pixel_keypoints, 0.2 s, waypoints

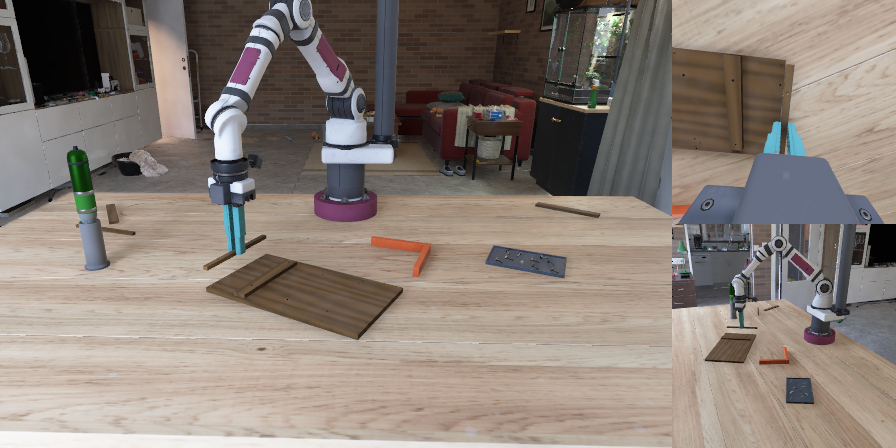R -194 44 928, 0 94 35, -87 -17 46, 9. Camera 410, 0 -94 -34

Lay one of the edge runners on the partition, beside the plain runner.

R400459499407549499400546495
